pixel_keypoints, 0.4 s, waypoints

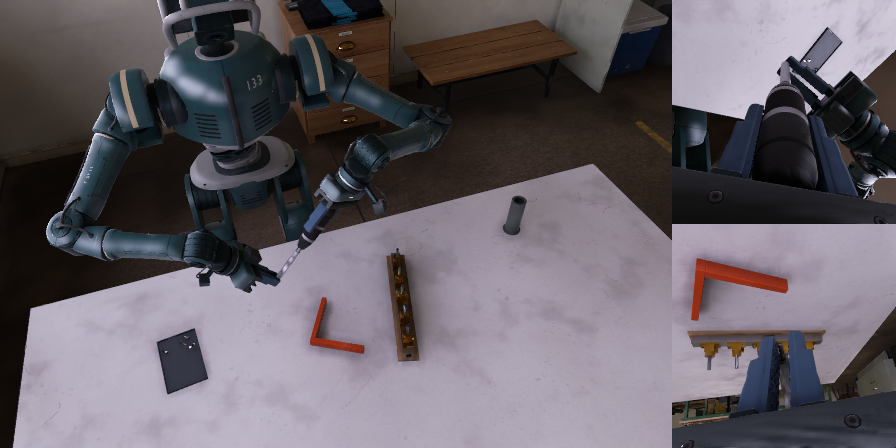R -147 126 1220, 63 36 69, -39 -63 68, 9. L -45 2 1153, -57 70 42, -52 9 -85, 33. Base. Camera 1123, -5 -69 -72

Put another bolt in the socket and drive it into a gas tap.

R397555498438586496433570500 L510439501476499513481498488 B500500500
